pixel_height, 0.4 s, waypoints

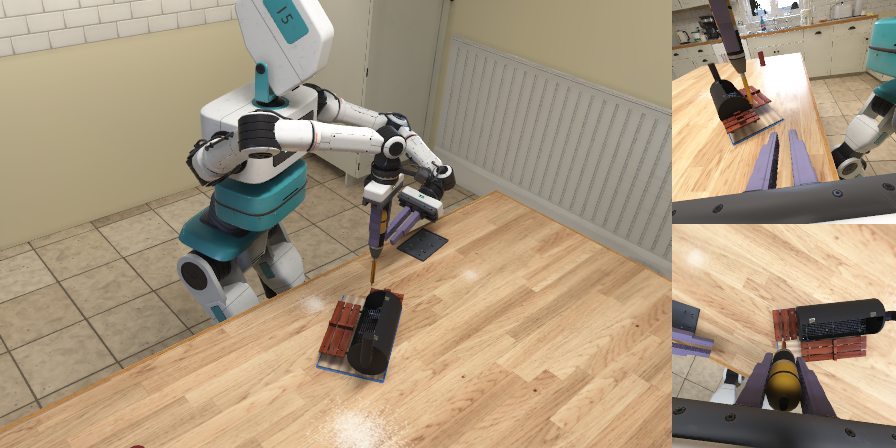R 154 867 1260, 0 100 0, -48 0 -88, 36. L 211 989 1438, -63 41 -67, -73 0 69, 17. Base. Camera 1094, 3 55 83, 100 -6 0

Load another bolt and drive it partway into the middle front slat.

R376242212499498500490 L393236095518522480500 B500500500
